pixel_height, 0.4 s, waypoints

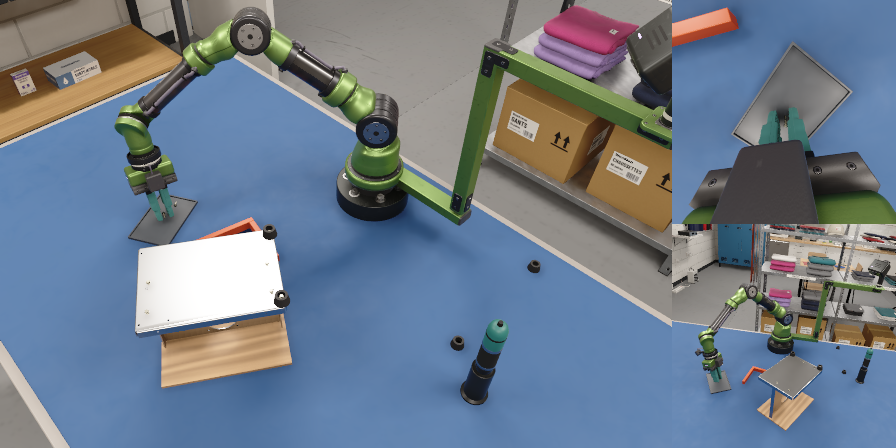R -383 894 887, 12 97 -20, -86 0 -50, 15. Camera 913, 0 72 69, 100 -1 0

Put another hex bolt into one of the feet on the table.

R161207014522511511500
